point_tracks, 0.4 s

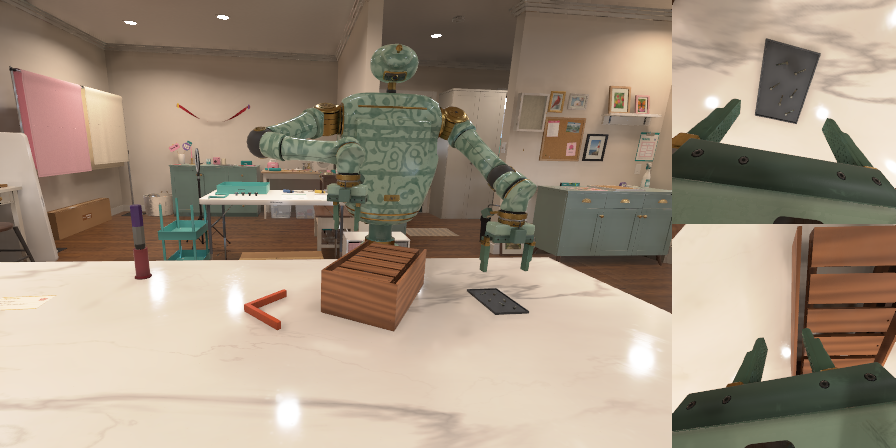R 31 6 996, -2 97 22, 97 8 -23, 48. L 457 115 917, -3 97 23, 99 0 14, 110. Base. Camera 417, 2 -97 -23
0: (346.9, 184.2, 0.969)
1: (334.4, 224.0, 1.003)
2: (356.8, 225.9, 0.988)
10: (509.9, 222.4, 0.890)
11: (525.2, 265.0, 0.926)
12: (481.0, 266.0, 0.908)
base: (0.000, 0.000, 0.000)

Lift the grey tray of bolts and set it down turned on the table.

10: (504.7, 240.8, 0.910)
11: (520.1, 281.8, 0.945)
12: (476.5, 282.9, 0.929)
base: (0.000, 0.000, 0.001)
